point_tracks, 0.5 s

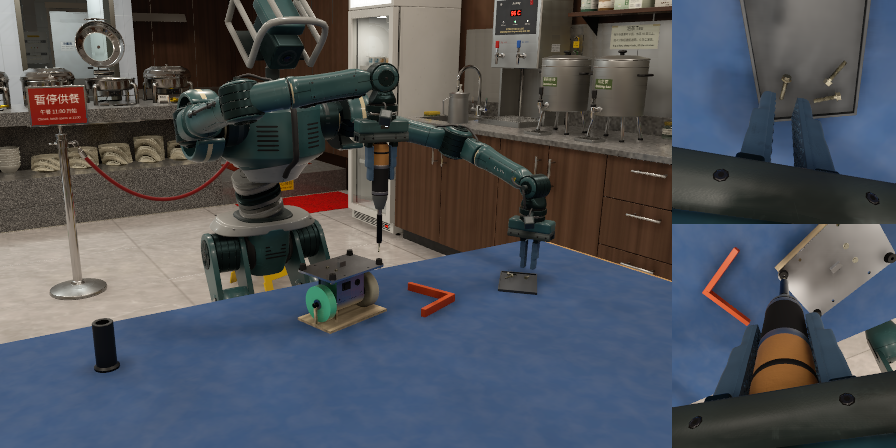R 98 -109 1426, 0 97 26, -97 7 -25, 37. L 511 105 1720, -1 97 25, -82 -15 56, 16. Base. Camera 590, -1 -97 -26
0: (380.4, 118.4, 1.395)
1: (391.7, 172.7, 1.433)
2: (367.2, 174.0, 1.419)
10: (531.2, 218.8, 1.689)
11: (520.8, 261.3, 1.730)
12: (534.1, 263.8, 1.710)
base: (0.000, 0.000, 0.000)

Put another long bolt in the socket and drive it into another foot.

0: (380.4, 121.2, 1.397)
1: (390.5, 175.4, 1.434)
2: (368.4, 176.6, 1.421)
10: (530.5, 223.0, 1.692)
11: (522.0, 265.7, 1.730)
12: (532.4, 267.6, 1.714)
